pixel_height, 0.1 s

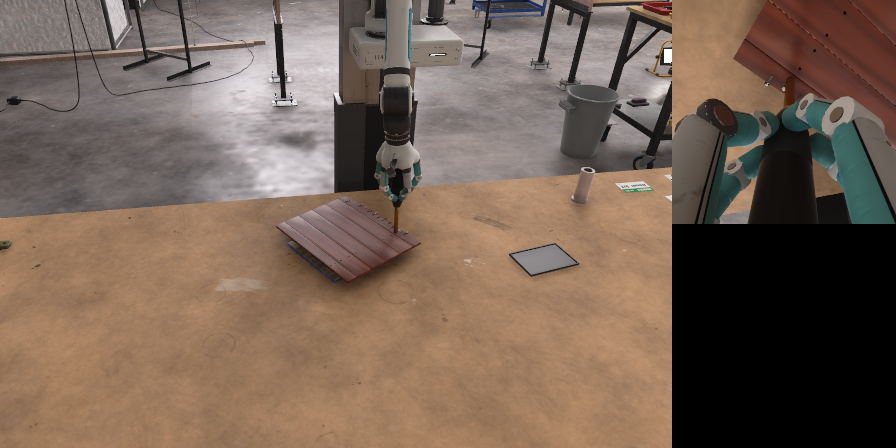R 160 699 1181, 8 100 4, -37 -1 93, 28, tips 0 -20 146, 18 -13 146, 19 14 145, -6 21 145, -20 0 145. Base. Camera 864, 0 56 83, 100 0 0

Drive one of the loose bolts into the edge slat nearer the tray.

R397194153500501500485t500524484i468517476m475476478r513470479l531503479 B500500500
